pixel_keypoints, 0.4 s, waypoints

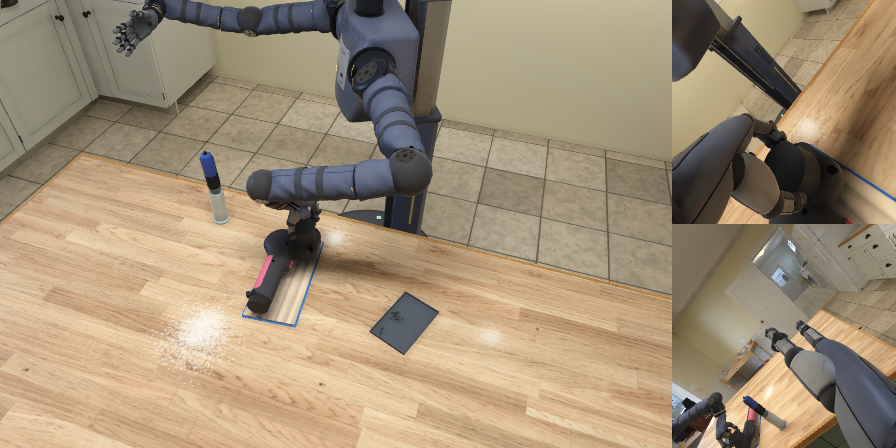R -536 -561 1530, 64 59 -50, -76 43 -48, 48, tips 69 88 87, 34 146 94, 5 156 99, -23 148 93, -49 124 82. L -83 7 1304, -3 70 71, -64 54 -55, 53, tips 15 -11 125, 24 -78 125, 7 -79 125, -10 -43 56, -22 -42 51. Base. Camera 1016, 0 -71 -70

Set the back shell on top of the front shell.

R300191500329210500307219500t499500500i500500500m500502499r500499501 L465451500455518498477491501t500502500i500498500m500498500r500500500l500500500 B500500500
